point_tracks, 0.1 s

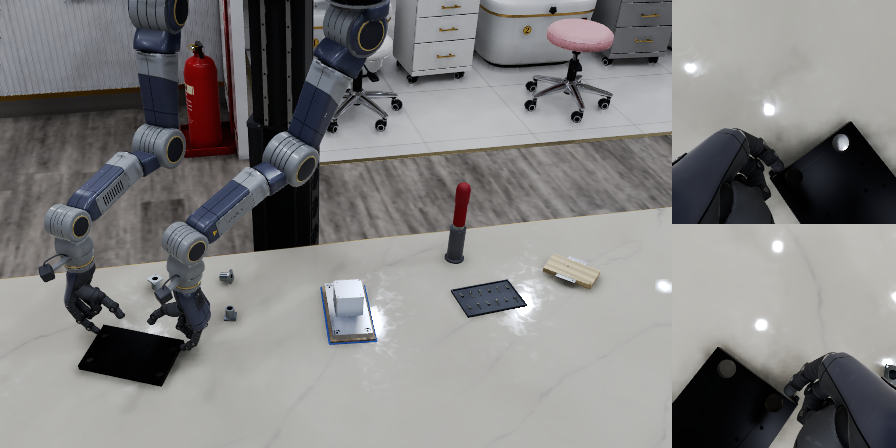R -483 204 1612, 63 72 30, -74 43 52, 48, tips 15 4 124, 15 89 126, 6 44 74, -10 40 66, -22 39 60. L -344 227 1587, -65 52 55, -72 -66 -24, 48, tips 15 -3 124, 15 -90 125, 6 -44 74, -10 -40 66, -21 -39 59. Base. Camera 1149, 2 -82 -57
0: (63.0, 280.4, 1.577)
1: (114.4, 314.3, 1.595)
2: (95.6, 326.1, 1.630)
3: (0.015, 0.004, 0.124)
4: (0.015, 0.089, 0.126)
5: (0.006, 0.044, 0.074)
6: (-0.010, 0.040, 0.066)
7: (-0.022, 0.039, 0.060)
10: (200.8, 306.1, 1.521)
11: (155.7, 322.3, 1.579)
12: (181.0, 342.8, 1.595)
13: (0.015, -0.003, 0.124)
14: (0.015, -0.090, 0.125)
15: (0.006, -0.044, 0.074)
16: (-0.010, -0.040, 0.066)
17: (-0.021, -0.039, 0.059)
base: (0.000, 0.000, 0.000)

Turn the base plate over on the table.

0: (63.1, 281.1, 1.577)
1: (114.5, 314.9, 1.596)
2: (95.6, 326.7, 1.631)
4: (0.015, 0.090, 0.126)
6: (-0.010, 0.040, 0.065)
7: (-0.021, 0.039, 0.059)
10: (201.0, 307.0, 1.521)
11: (155.9, 323.3, 1.580)
12: (181.2, 343.7, 1.596)
13: (0.015, -0.004, 0.124)
15: (0.006, -0.044, 0.075)
16: (-0.010, -0.040, 0.065)
